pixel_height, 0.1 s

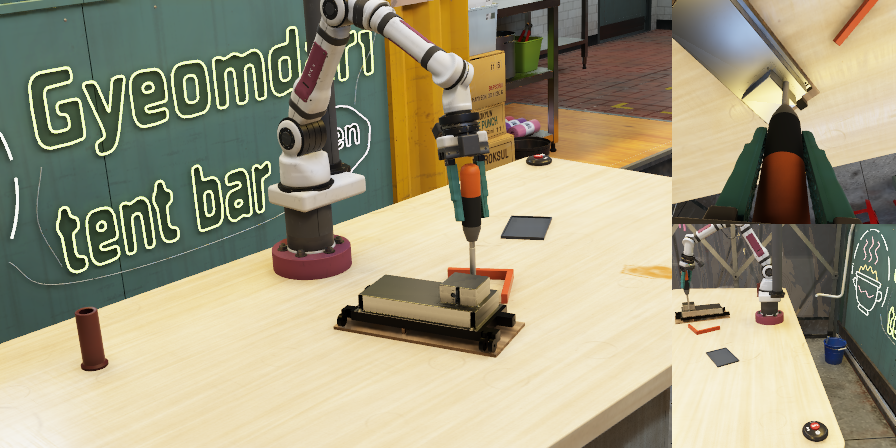R 199 536 1644, 7 96 -27, 97 0 26, 35. Camera 748, -2 31 95, 100 7 0

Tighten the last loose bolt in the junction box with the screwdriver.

R470213210501500500490
